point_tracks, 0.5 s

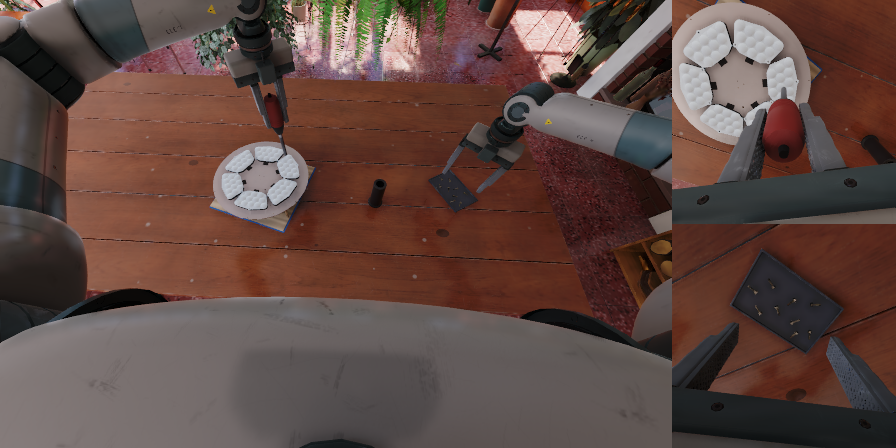R 395 -141 743, -5 43 90, 80 55 -22, 105. L -155 -272 624, 0 43 90, 89 -41 20, 37. Base. Camera 705, 0 -43 -90
0: (486.6, 150.0, 0.635)
1: (444.4, 167.3, 0.757)
2: (481.6, 187.9, 0.729)
10: (262.6, 71.9, 0.516)
11: (285.3, 114.7, 0.630)
12: (264.8, 121.7, 0.618)
base: (0.000, 0.000, 0.000)

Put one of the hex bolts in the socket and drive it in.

0: (484.6, 150.1, 0.641)
1: (444.2, 168.6, 0.764)
2: (482.8, 186.6, 0.734)
10: (262.4, 71.4, 0.515)
11: (278.7, 116.6, 0.625)
12: (271.4, 119.1, 0.621)
